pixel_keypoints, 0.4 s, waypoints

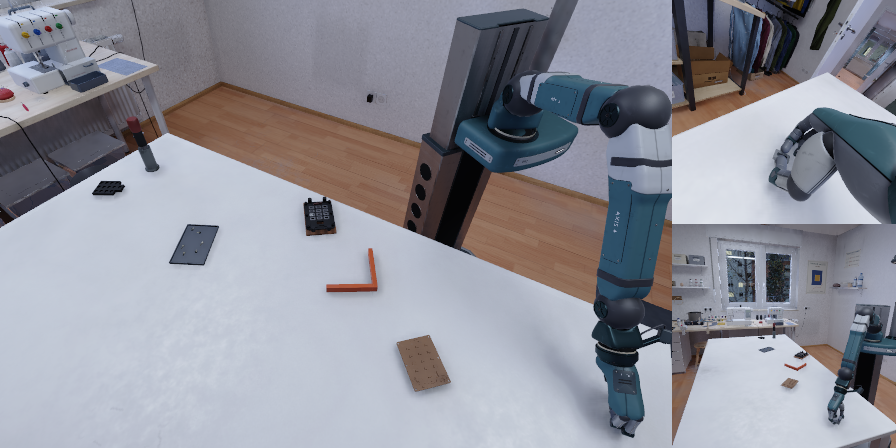R 569 389 725, 24 74 63, -28 68 -68, 1, tips 18 34 106, 18 57 108, 7 43 68. Base. Camera 780, 2 -70 -71

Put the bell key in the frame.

R796743489779776488780788493t500502499i501498499m500500501 B500500500
